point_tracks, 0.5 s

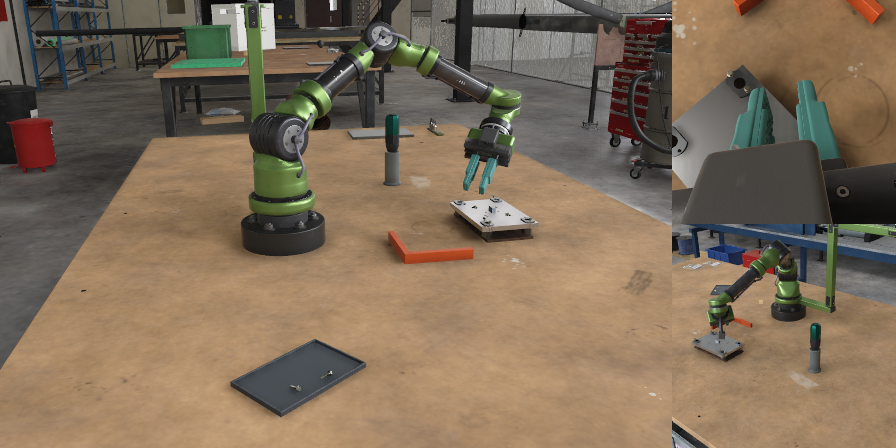R 286 -81 1300, -39 84 -38, -90 -26 36, 22. Camera 1199, -2 -95 -32
0: (491.5, 137.8, 1.346)
1: (484.1, 185.9, 1.292)
2: (464.1, 181.1, 1.307)

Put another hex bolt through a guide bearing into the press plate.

0: (495.1, 145.7, 1.215)
1: (467.0, 199.9, 1.194)
2: (450.0, 190.7, 1.220)
